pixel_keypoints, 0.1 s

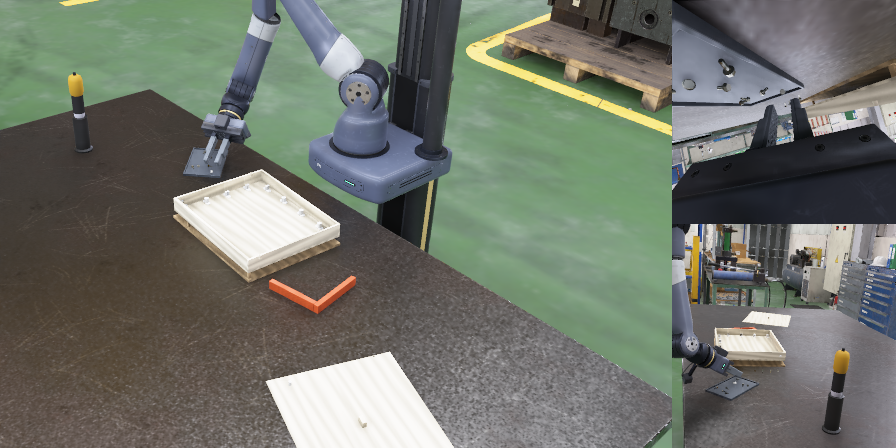R -321 -168 2149, -29 87 -40, 95 21 -22, 20. Base. Camera 1062, 5 -84 -54

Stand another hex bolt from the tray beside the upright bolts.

R392347500372403499382406500 B500500500
